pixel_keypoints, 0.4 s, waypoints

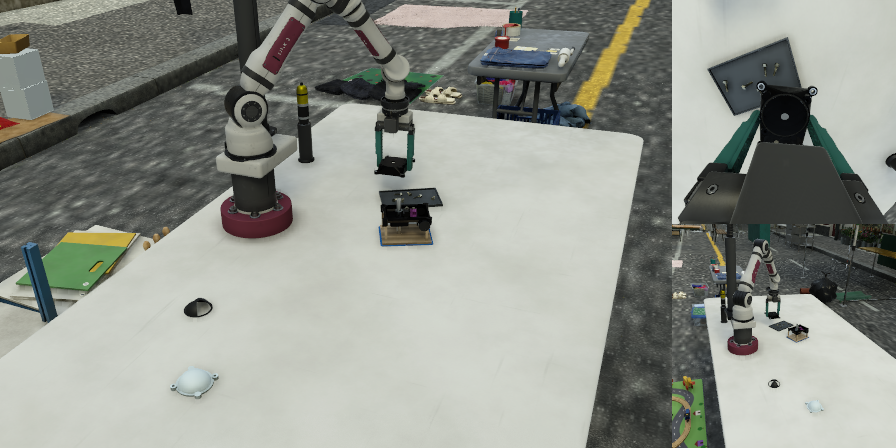R 149 -153 1752, 4 88 48, -94 -14 32, 67. Camera 1535, -4 -88 -47

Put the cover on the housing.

R561344446571423437552407457
